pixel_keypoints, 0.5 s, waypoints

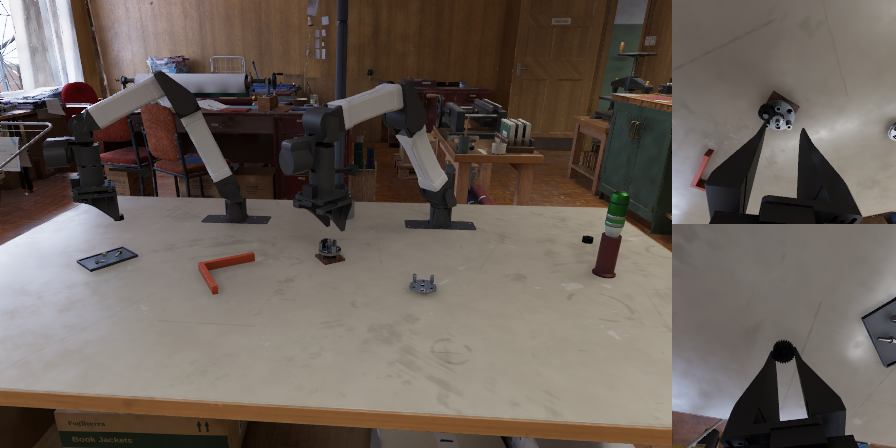R -597 -26 1283, 0 94 35, 40 32 -86, 25. L -1 1 1120, 0 94 34, 75 22 -62, 44. Camera 476, 0 -94 -35

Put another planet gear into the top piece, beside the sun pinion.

R318409465320475458328478472 L567411516578485522553480508
